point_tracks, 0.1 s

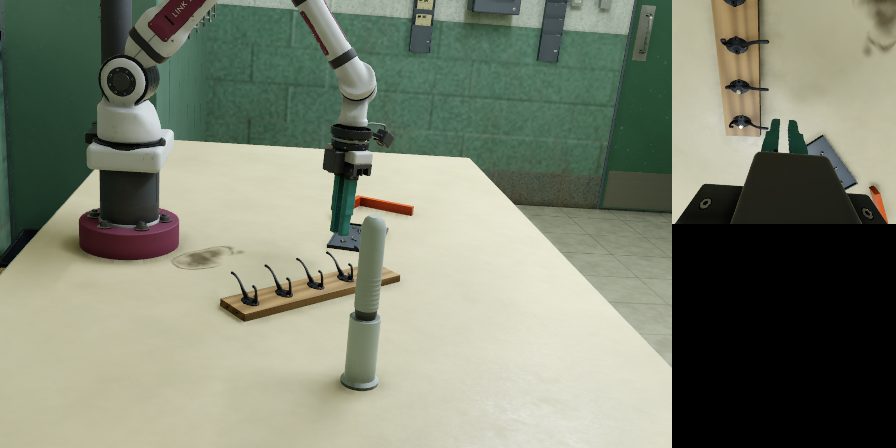R 7 5 1364, -12 96 27, -60 -28 75, 11. Camera 1252, 8 -95 -31
0: (347.4, 157.0, 1.332)
1: (344.6, 228.5, 1.352)
2: (333.5, 223.3, 1.376)

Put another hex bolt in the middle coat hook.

0: (335.7, 154.8, 1.344)
1: (341.8, 223.8, 1.376)
2: (331.3, 218.6, 1.400)
